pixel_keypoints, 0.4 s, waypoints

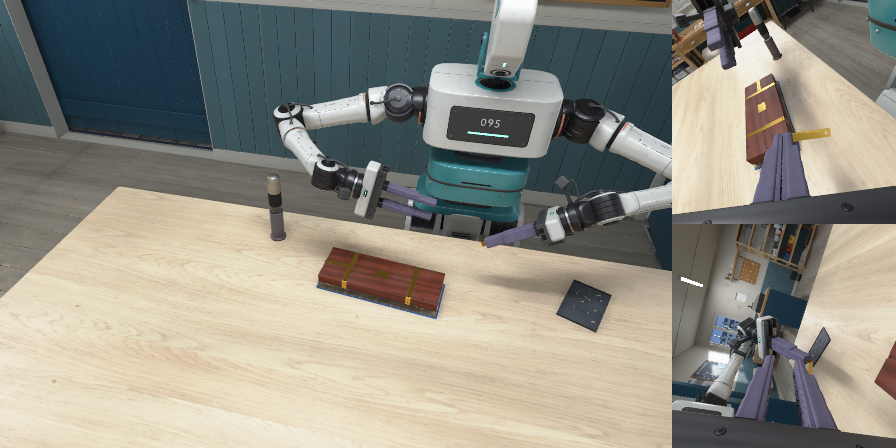R 218 -36 1154, 94 31 -10, -22 83 52, 26. L 377 43 1195, -82 30 49, 42 -27 86, 0. Base. Camera 938, 0 -78 -62

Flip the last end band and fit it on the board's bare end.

R565482511617482503614505506 L707516481651517465652522465 B500500500
